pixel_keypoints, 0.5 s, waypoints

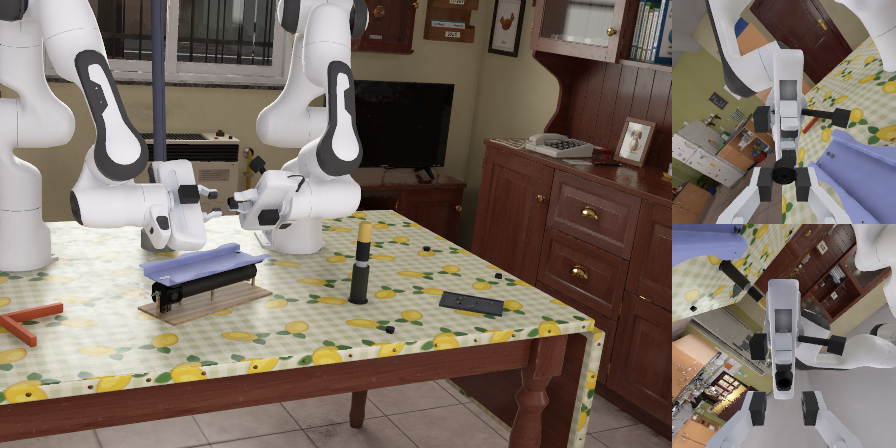R -258 -43 1771, 89 -4 45, -25 -88 41, 30. L -210 -48 1789, -89 4 -45, -38 48 79, 19. Camera 699, 9 -96 -27

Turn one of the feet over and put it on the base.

R333468504391481503387451503 L452463500399469496402461504
